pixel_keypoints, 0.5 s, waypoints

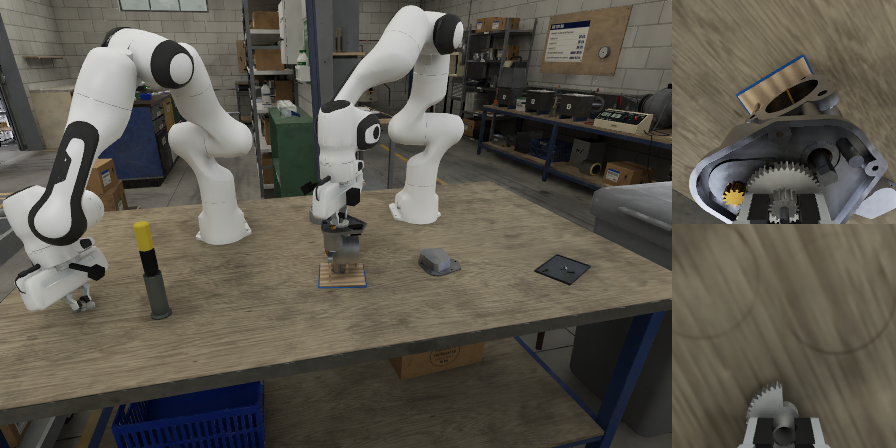R -624 188 928, 26 91 31, -22 37 -90, 13. L 9 -18 987, 3 90 44, 48 -40 78, 18. Camera 1325, -1 -92 -40

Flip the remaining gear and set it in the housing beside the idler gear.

R222528470250592467243598478 L501422499508482506498494494
